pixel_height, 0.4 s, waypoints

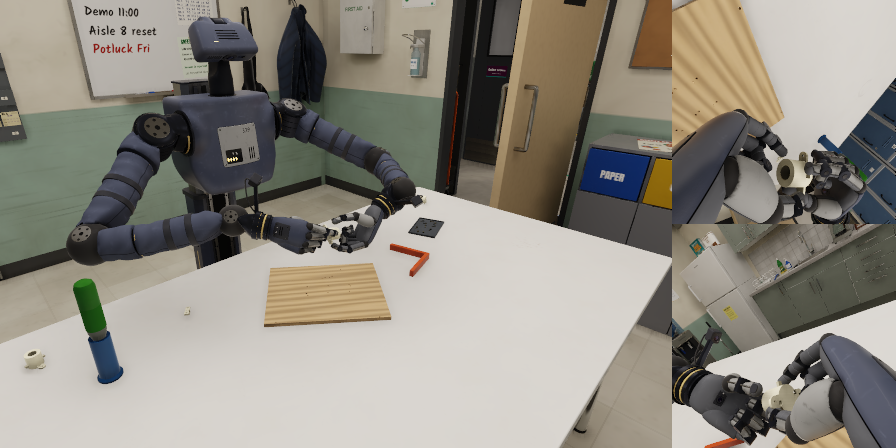R -20 410 880, 78 34 53, 60 -12 -79, 12, tips 15 28 124, 16 66 125, 7 45 63, -10 43 56, -22 41 51. L -1 422 892, -90 -16 -41, 4 -96 28, 27, tips 15 -17 124, 15 -76 125, 6 -44 74, -10 -40 66, -22 -39 59. Camera 624, 0 41 91, 100 0 0

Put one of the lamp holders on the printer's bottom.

R327230214500500500488t501511497i502489497m500500501r500500500l500500500 L333233203500500500500t500500500i500500500m500500500r500500500l500500500
